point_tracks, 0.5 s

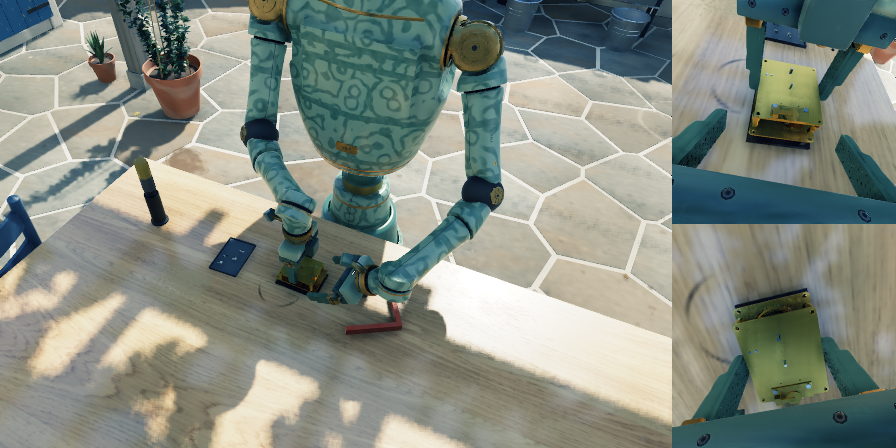R -87 104 1183, -1 66 75, 41 -68 61, 73. L -25 130 1160, -72 4 69, 50 -66 56, 110. Base. Camera 983, 3 -69 -72
0: (297.3, 233.7, 1.094)
1: (291.0, 279.3, 1.155)
2: (308.0, 251.7, 1.212)
10: (362.7, 278.8, 1.077)
11: (337.9, 258.0, 1.196)
12: (310.6, 297.0, 1.123)
base: (0.000, 0.000, 0.000)

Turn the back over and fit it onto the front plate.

0: (298.6, 233.1, 1.098)
1: (292.0, 278.1, 1.158)
2: (307.2, 254.4, 1.211)
10: (362.3, 278.8, 1.078)
11: (337.6, 258.0, 1.197)
12: (310.2, 297.0, 1.123)
